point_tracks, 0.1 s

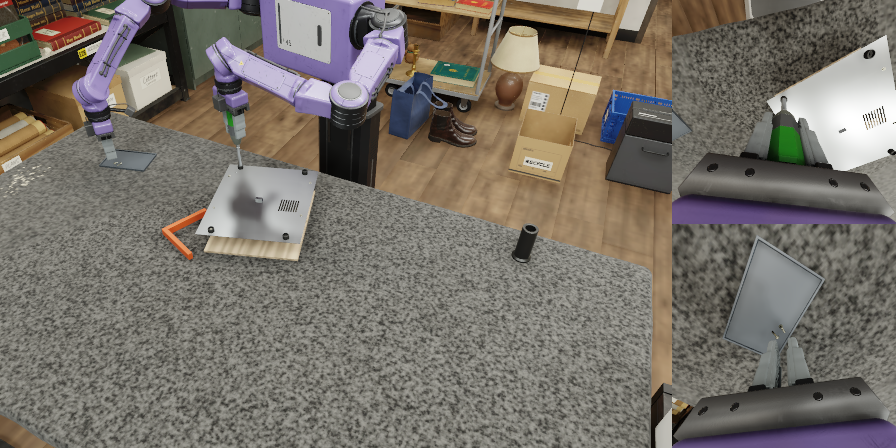R -691 -216 1574, -2 76 65, 48 57 -66, 14. L -275 -256 1409, 0 75 66, 68 48 -55, 33. Base. Camera 919, 1 -76 -65
0: (98.8, 117.5, 1.497)
1: (108.6, 149.9, 1.586)
2: (110.7, 155.3, 1.563)
10: (228.6, 89.2, 1.329)
11: (240.3, 133.4, 1.394)
12: (229.0, 125.9, 1.423)
base: (0.000, 0.000, 0.000)

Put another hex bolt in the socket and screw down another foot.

0: (104.8, 119.4, 1.507)
1: (114.4, 151.2, 1.597)
2: (116.4, 156.7, 1.574)
10: (228.7, 90.2, 1.331)
11: (239.2, 133.5, 1.398)
12: (230.1, 127.5, 1.422)
